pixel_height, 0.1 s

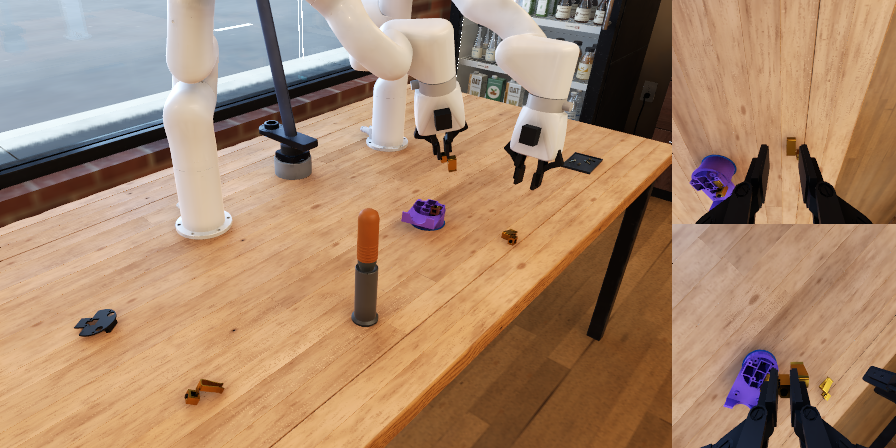R 235 475 1126, 19 96 21, 98 -20 0, 12. L 423 525 1086, -7 100 -7, 73 0 -68, 31. Camera 645, 0 51 86, 100 0 0

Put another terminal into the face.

R438150164489471500488 L532179113507501493500
